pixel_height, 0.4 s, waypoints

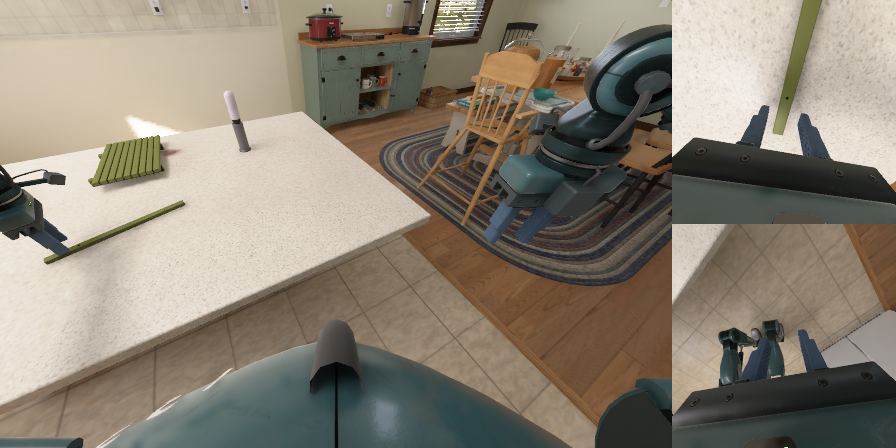R 266 253 234, 0 100 1, 100 0 1, 40. L -650 404 341, 0 100 0, 70 0 -71, 41. Base. Head 0 45. Camera 439, 0 71 71, 100 0 0

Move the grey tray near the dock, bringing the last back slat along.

R508232186 L067248014500500501491 B500500500 E499500
